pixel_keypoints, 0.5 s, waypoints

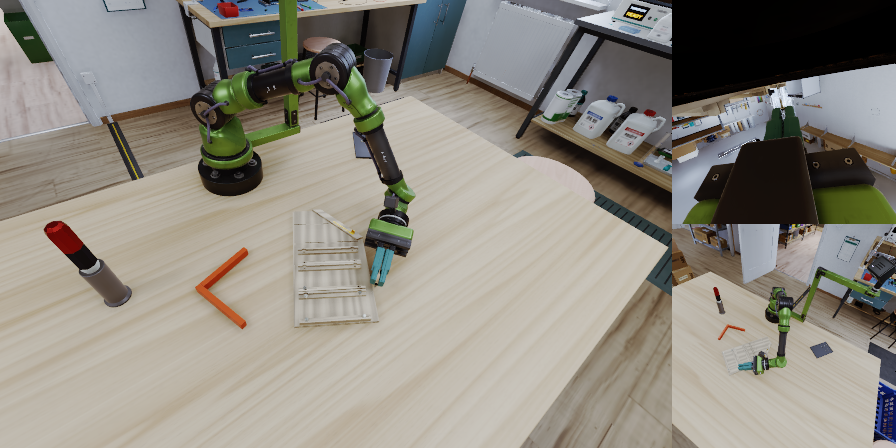R 86 110 622, -30 83 -47, 95 27 -14, 6. Camera 584, 8 -66 -74

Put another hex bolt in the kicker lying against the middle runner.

R548504502531575502540580503
